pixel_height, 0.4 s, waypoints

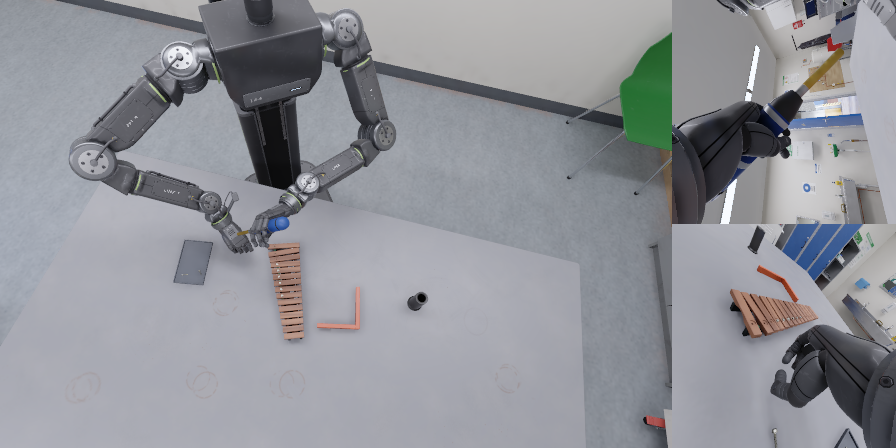R -238 1097 395, 13 99 -4, 63 -12 -77, 4, tips 15 28 90, 15 52 91, 5 36 62, -9 34 56, -18 33 50. L -146 882 321, -9 27 -96, 87 50 6, 0, tips 14 -47 101, 18 -60 104, 4 -34 103, -10 -49 102, -23 -47 90. Base. Camera 1137, 5 92 40, 100 -5 0

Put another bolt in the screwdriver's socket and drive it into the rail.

R233242033507539509501t500500500i500500500m500500500r500500500l500500499 L264252207516491510500t499488494i500503500m500504498l501500500 B500500500
